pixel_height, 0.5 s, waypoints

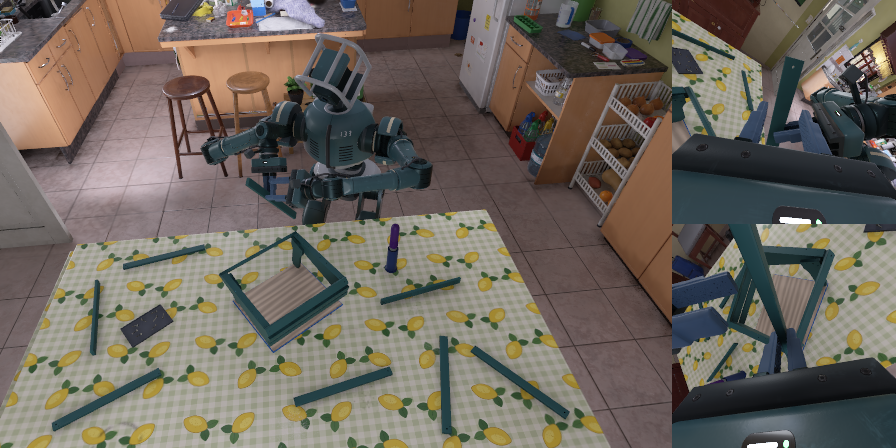R -234 937 1112, 2 78 -62, -92 26 30, 10. L -216 874 1062, -92 26 31, 15 -48 86, 44. Base. Camera 1283, -1 70 72, 100 2 0

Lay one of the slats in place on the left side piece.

R269194346500500500491 L260189400
